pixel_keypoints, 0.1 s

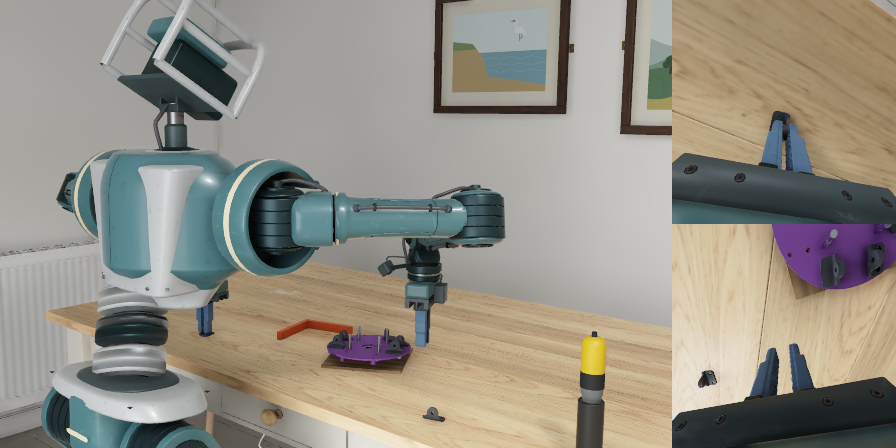R 171 226 1578, 0 99 15, 33 -14 93, 15. L -316 249 1925, -1 99 14, -87 -8 49, 6. Base. Camera 543, 0 -99 -14

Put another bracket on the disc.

L368573499366645498372647500 B500500500
